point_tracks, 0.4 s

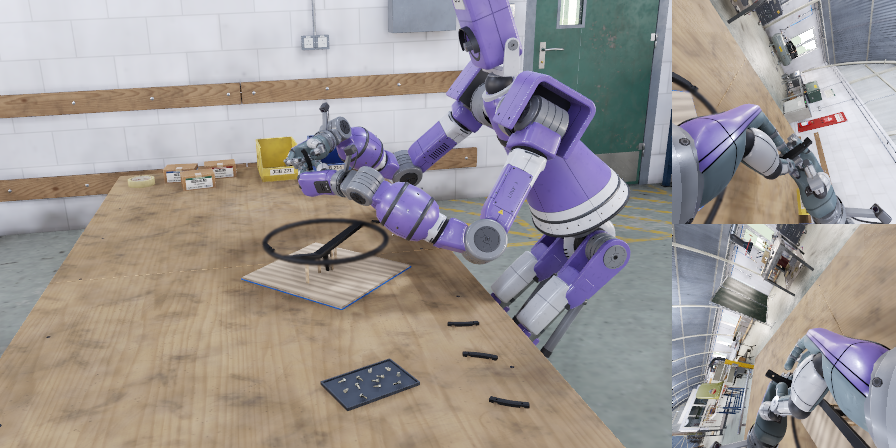R -72 -165 1652, 15 31 -94, -90 43 0, 13, tips 18 27 107, 18 67 108, 6 44 74, -10 40 66. L -67 -146 1655, -16 -44 88, 93 -36 -1, 1, tips 15 -33 125, 16 -55 126, 7 -44 67, -10 -42 59. Base. Camera 646, -4 -95 -32
0: (301.1, 147.3, 1.765)
1: (312.0, 154.2, 1.653)
2: (300.3, 159.9, 1.652)
3: (0.018, 0.027, 0.107)
4: (0.018, 0.067, 0.108)
5: (0.006, 0.044, 0.074)
6: (-0.010, 0.040, 0.066)
10: (314.8, 183.2, 1.549)
11: (312.2, 163.3, 1.655)
12: (304.4, 166.3, 1.655)
13: (0.015, -0.033, 0.125)
14: (0.016, -0.055, 0.126)
15: (0.007, -0.044, 0.067)
16: (-0.010, -0.042, 0.059)
base: (0.000, 0.000, 0.000)

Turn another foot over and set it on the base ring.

0: (301.2, 133.5, 1.815)
1: (314.7, 147.9, 1.713)
2: (303.0, 152.6, 1.712)
4: (0.018, 0.066, 0.108)
5: (0.006, 0.044, 0.073)
10: (314.6, 174.4, 1.497)
11: (318.0, 164.4, 1.613)
12: (310.1, 166.4, 1.614)
13: (0.016, -0.040, 0.123)
14: (0.017, -0.049, 0.124)
15: (0.006, -0.044, 0.067)
